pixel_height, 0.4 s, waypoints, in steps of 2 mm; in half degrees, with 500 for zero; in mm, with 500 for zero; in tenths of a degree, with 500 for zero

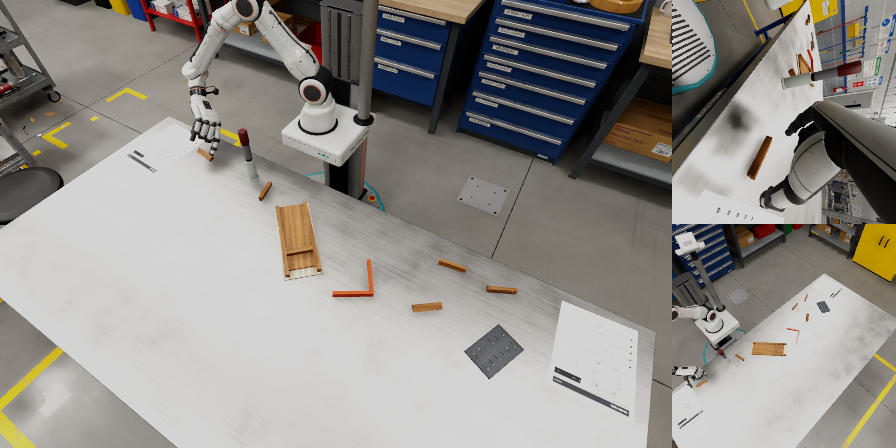R -571 1024 1258, -39 81 -43, 74 0 -67, 80, tips 21 -2 177, 21 135 178, 8 62 105, -14 57 94, -31 55 85. Base. Camera 1847, 0 78 63, 100 0 0

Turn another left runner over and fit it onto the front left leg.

R205151390500499499499t500500500i500499499m500500500r500501499l500500500 B500500500
